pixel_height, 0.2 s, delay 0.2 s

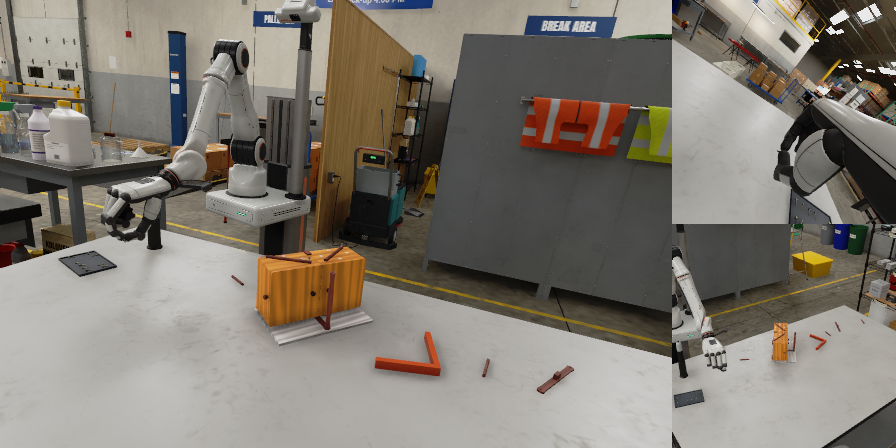R -513 381 916, -22 91 -36, -46 -42 -78, 0, tips 24 56 154, 26 77 156, 9 62 101, -14 57 90, -30 57 81. Base. Camera 503, 3 30 95, 100 -10 0

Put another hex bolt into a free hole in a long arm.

R137239135502467513500t500501500i500499499m500500500r500500501l500500500
